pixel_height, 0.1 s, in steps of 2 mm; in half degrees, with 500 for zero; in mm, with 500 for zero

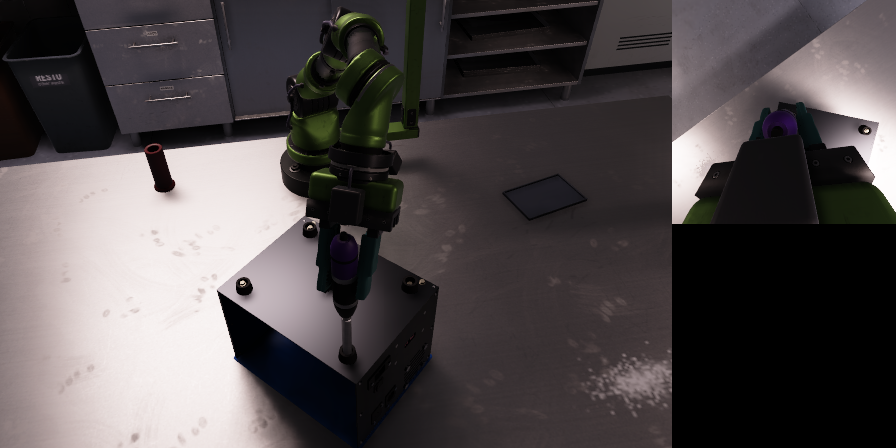R -10 494 425, -15 86 -49, -95 0 30, 35. Camera 1587, -3 69 72, 100 4 0

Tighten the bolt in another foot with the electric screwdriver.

R343279549501500500465
